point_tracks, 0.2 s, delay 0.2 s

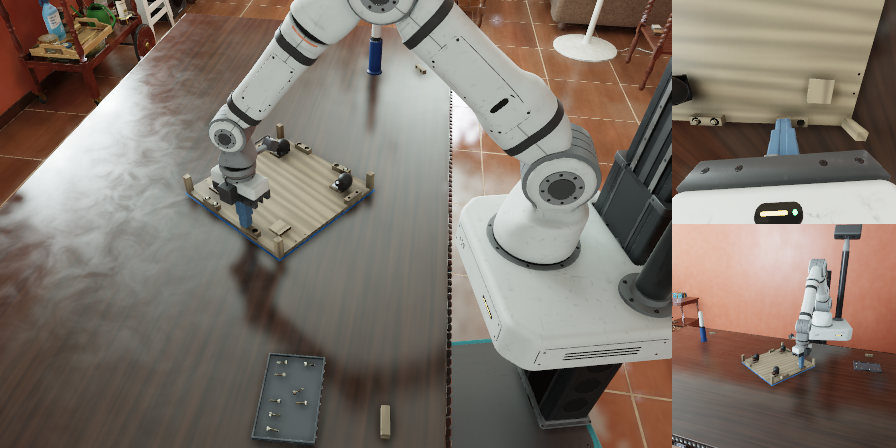R -186 -8 1089, -1 73 68, 82 40 -42, 0. Base. Camera 776, 0 -73 -68
0: (238.1, 172.9, 1.007)
1: (241.2, 217.2, 1.093)
2: (248.4, 221.0, 1.085)
base: (0.000, 0.000, 0.000)

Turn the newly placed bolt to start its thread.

0: (237.4, 173.9, 1.009)
1: (244.8, 216.5, 1.099)
2: (244.6, 223.4, 1.083)
